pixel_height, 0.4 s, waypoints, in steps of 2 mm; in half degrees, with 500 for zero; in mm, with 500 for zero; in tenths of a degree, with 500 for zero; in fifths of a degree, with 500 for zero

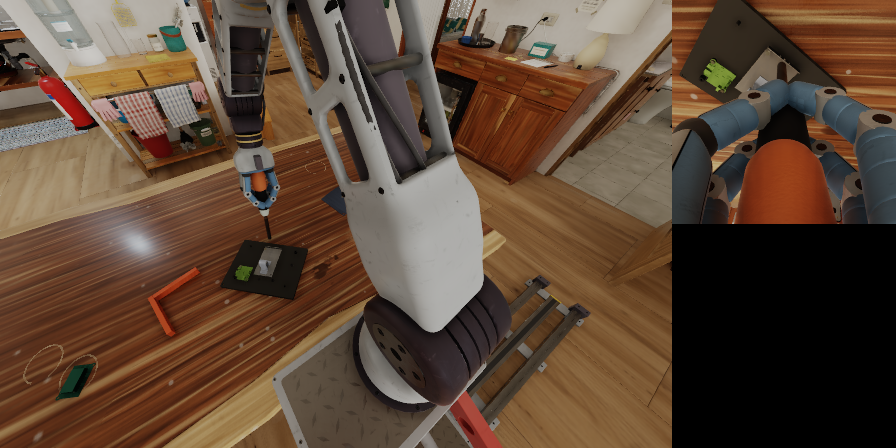R -203 435 450, 1 96 -29, 85 14 51, 0, tips 20 -3 145, 18 8 146, -18 6 145, -18 -6 146. Base. Head -34 50. Camera 1374, 0 77 64, 100 0 0

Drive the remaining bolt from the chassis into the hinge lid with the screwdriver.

R256208462500499500500t498511494i500484492m500484492r500516492 B500500500 E500500
